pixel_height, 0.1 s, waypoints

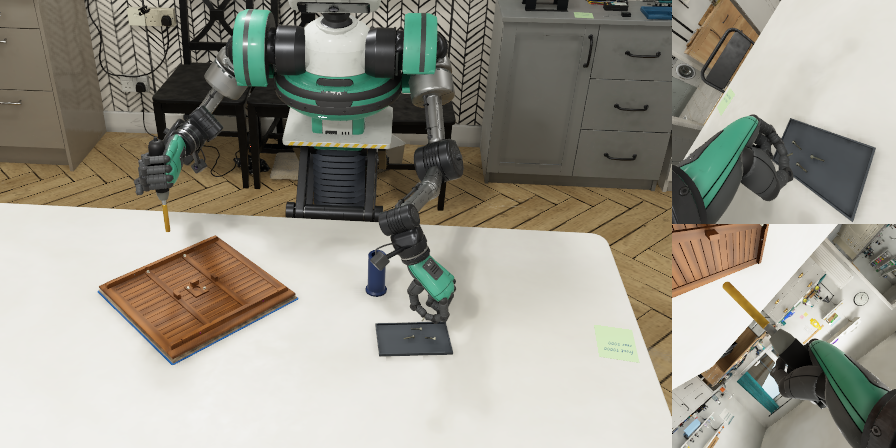R -423 743 1349, -91 4 -41, 40 24 -88, 0, tips 36 65 102, 20 37 70, 5 35 70, -9 29 69, -21 28 68. L 182 987 1206, -10 99 12, -84 -14 53, 0, tips 18 -39 106, 19 -52 108, 7 -45 63, -11 -42 57, -22 -41 52. Base. Camera 1027, 0 53 85, 100 0 0

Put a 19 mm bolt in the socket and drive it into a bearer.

R127179284500500499500t497506496i500508483m500509481r498512477l498512476 L427317041498487496500t500497498i500504498m500500501r500500500l501500501 B500500500
